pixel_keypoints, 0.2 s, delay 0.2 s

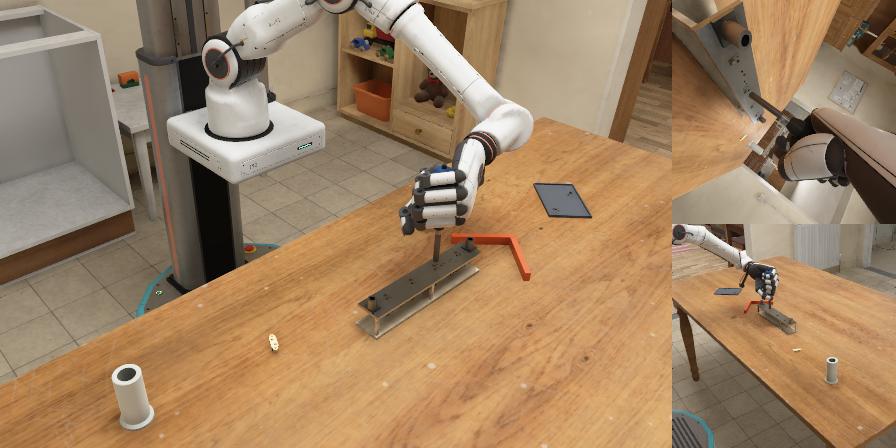R 94 -22 1037, -97 23 -4, 19 68 -71, 0, tips 49 92 145, 29 60 90, 8 56 92, -14 51 85, -31 49 80. Base. Camera 717, 1 -84 -55

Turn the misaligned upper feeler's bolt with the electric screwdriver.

R621457497552471503555482503t499501500i500502496m499509494r499510494l500507492 B500500500
